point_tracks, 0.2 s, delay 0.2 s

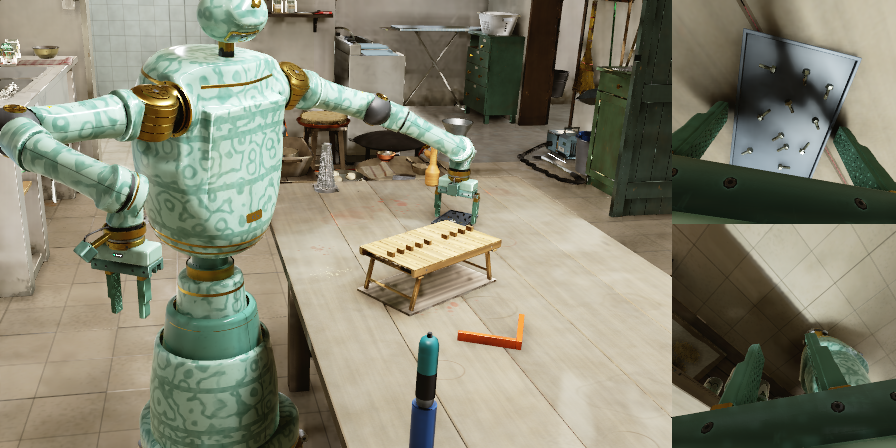R -353 144 1259, -3 94 34, -95 -13 28, 44. L 369 -24 2264, -2 94 34, 85 20 -49, 109. Base. Camera 1507, 2 -94 -34
0: (124.6, 241.6, 1.219)
1: (145.9, 309.6, 1.250)
2: (113.6, 303.7, 1.268)
10: (457.5, 178.0, 2.223)
11: (474.0, 219.3, 2.232)
12: (435.3, 211.2, 2.295)
base: (0.000, 0.000, 0.000)

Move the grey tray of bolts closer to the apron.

0: (124.4, 241.7, 1.218)
1: (145.8, 309.7, 1.250)
2: (113.5, 303.8, 1.268)
10: (457.4, 177.7, 2.223)
11: (469.4, 218.1, 2.240)
12: (439.3, 211.9, 2.288)
